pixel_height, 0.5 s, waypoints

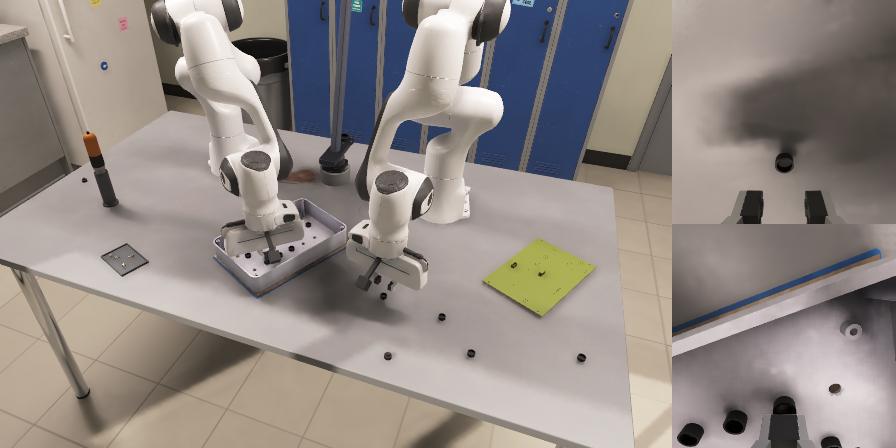R -185 841 1006, 0 100 0, -93 0 -37, 0. L 110 824 885, 0 100 0, -80 0 60, 28. Camera 880, 0 59 81, 100 1 0

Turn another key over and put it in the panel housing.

R266255035500500500500
